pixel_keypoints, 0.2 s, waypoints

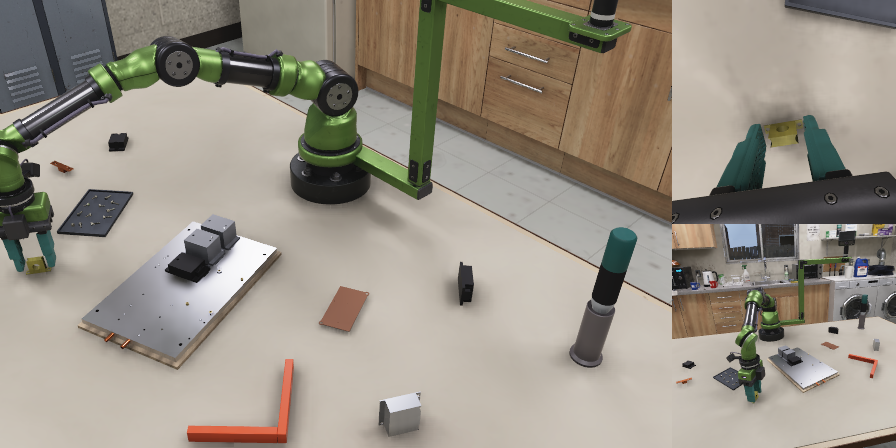R -527 62 1157, 1 81 59, 97 -14 18, 41. Camera 757, 0 -81 -59

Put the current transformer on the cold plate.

R182473504184560504220553504
